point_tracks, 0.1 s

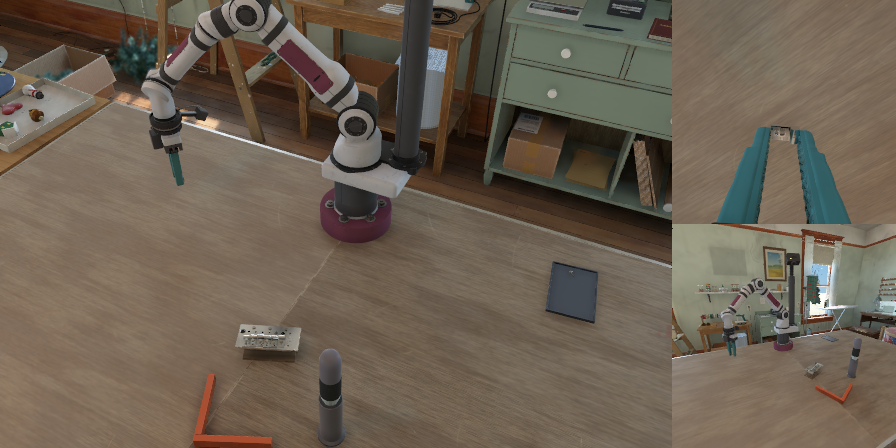R -379 -115 1440, -1 73 68, 40 63 -67, 23. Camera 1718, -1 -75 -67
0: (168.2, 133.6, 1.359)
1: (175.1, 170.2, 1.455)
2: (179.1, 180.5, 1.426)

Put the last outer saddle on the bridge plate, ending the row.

0: (165.1, 145.8, 1.315)
1: (171.1, 184.7, 1.406)
2: (178.0, 192.3, 1.386)
